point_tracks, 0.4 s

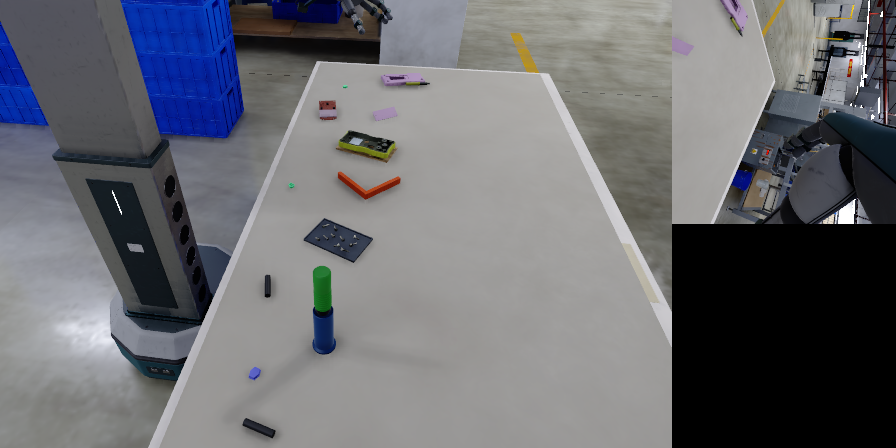R 100 -528 1198, 62 78 6, 61 -53 60, 96, tips 15 -12 123, 21 106 124, 4 106 125. Base. Camera 1551, 0 -75 -66
0: (344.8, -14.0, 1.190)
1: (360.3, 29.0, 1.163)
2: (384.7, 17.5, 1.233)
3: (0.015, -0.012, 0.123)
4: (0.021, 0.106, 0.124)
5: (0.004, 0.106, 0.125)
base: (0.000, 0.000, 0.000)

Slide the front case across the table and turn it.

0: (344.6, -2.0, 1.210)
1: (359.6, 40.6, 1.183)
2: (383.8, 28.7, 1.252)
